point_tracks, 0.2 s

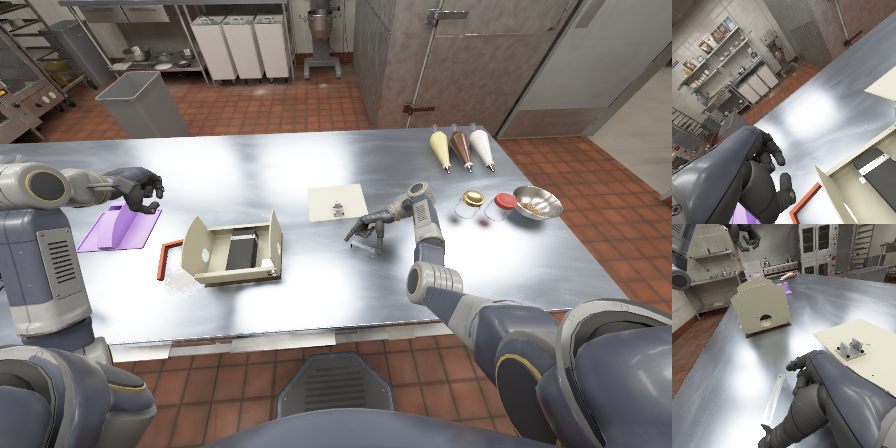R 88 68 736, -32 93 18, -90 -36 27, 69, tips 15 -11 123, 15 104 124, 6 43 74, -10 41 66, -22 39 59. L -430 -52 546, -1 48 88, 7 88 -47, 3, tips 18 -34 106, 18 -60 108, 6 -44 74, -10 -40 66, -21 -39 60. Base. Camera 672, 0 -59 -80
0: (374.7, 209.3, 0.714)
1: (374.7, 248.9, 0.724)
2: (349.5, 238.5, 0.748)
3: (0.015, -0.011, 0.123)
4: (0.015, 0.104, 0.124)
5: (0.006, 0.043, 0.074)
6: (-0.010, 0.041, 0.066)
7: (-0.022, 0.039, 0.059)
10: (117.0, 167.7, 0.441)
11: (157.0, 205.9, 0.541)
12: (159.9, 197.9, 0.552)
13: (0.018, -0.034, 0.106)
14: (0.018, -0.060, 0.108)
15: (0.006, -0.044, 0.074)
16: (-0.010, -0.040, 0.066)
17: (-0.021, -0.039, 0.060)
base: (0.000, 0.000, 0.000)

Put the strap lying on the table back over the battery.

0: (373.5, 210.1, 0.698)
1: (374.5, 249.3, 0.723)
2: (349.2, 239.0, 0.747)
7: (-0.022, 0.039, 0.060)
10: (116.8, 167.8, 0.441)
11: (157.0, 205.9, 0.541)
12: (159.9, 198.0, 0.552)
14: (0.018, -0.059, 0.108)
15: (0.006, -0.044, 0.073)
16: (-0.010, -0.041, 0.065)
17: (-0.021, -0.039, 0.059)
